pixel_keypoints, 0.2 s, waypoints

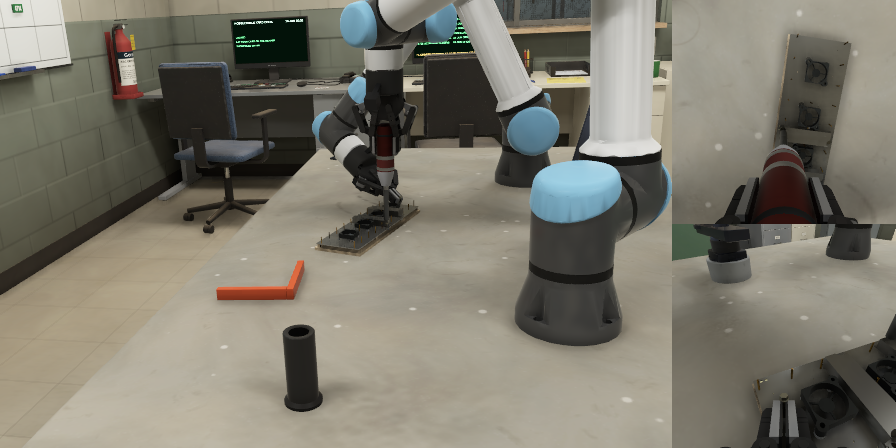R 134 -67 1572, 57 66 -49, -77 23 -59, 2. L 101 -167 1372, 4 94 33, -93 -8 35, 36. Camera 463, -5 -95 -31

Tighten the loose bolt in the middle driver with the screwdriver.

R525410500558456499553457501 L547303505538390502560391504
